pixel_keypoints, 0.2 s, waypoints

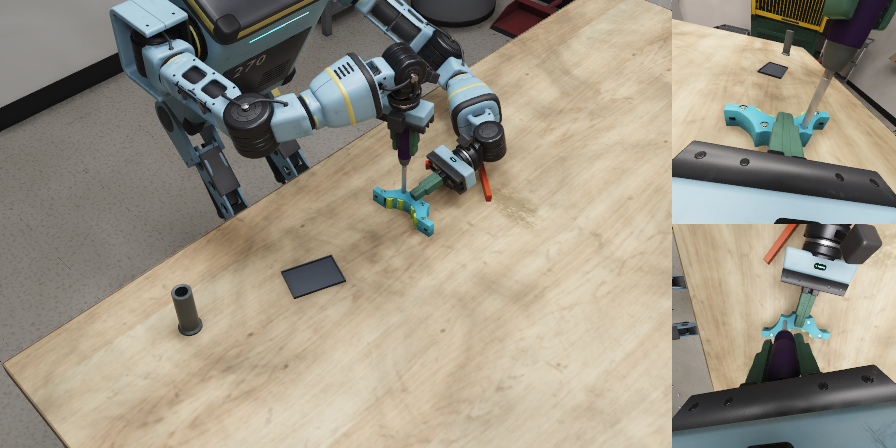R 145 -164 1700, 8 66 75, 85 35 -39, 29. L 177 -66 1770, -80 57 -18, -54 -57 62, 0. Base. Camera 1251, -4 -71 -70

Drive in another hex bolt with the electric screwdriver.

R567323503563385500572390506 L620413504576455507583465505 B500500500
